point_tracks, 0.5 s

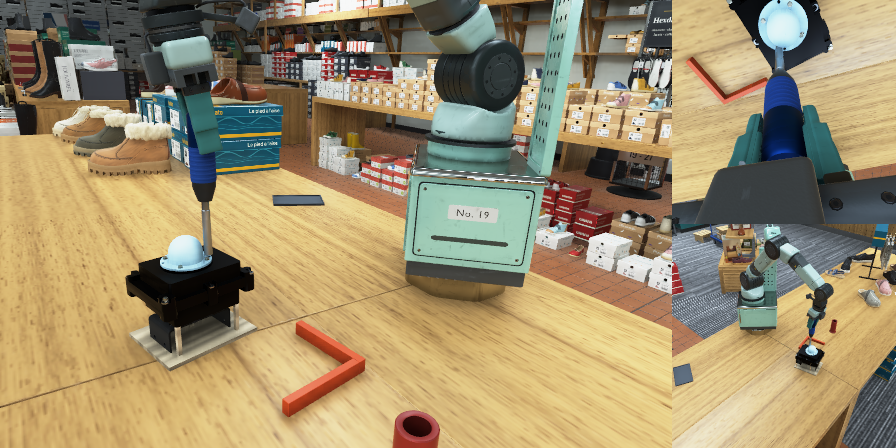R -170 -109 608, 14 90 41, -48 -30 82, 34. Camera 389, 4 -95 -32
0: (178.0, 41.1, 0.558)
1: (209.1, 142.4, 0.586)
2: (198.6, 136.1, 0.630)

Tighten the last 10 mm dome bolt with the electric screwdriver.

0: (184.5, 34.5, 0.579)
1: (209.1, 133.0, 0.611)
2: (200.7, 127.8, 0.647)
